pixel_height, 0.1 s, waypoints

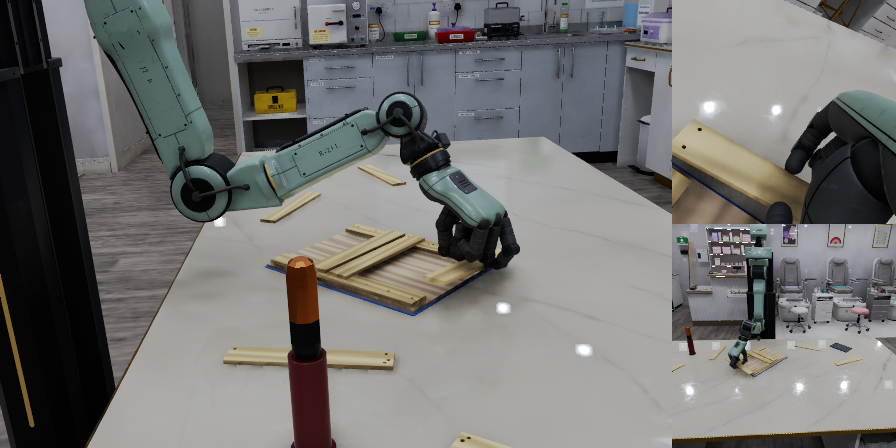R 198 409 979, -1 100 4, 75 4 -66, 17, tips 22 31 129, 23 81 130, 8 54 76, -13 52 67. Base. Camera 445, -2 32 95, 100 5 0

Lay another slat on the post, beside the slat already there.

R438253043507502505484t500507498i500494498m500500500r500500500
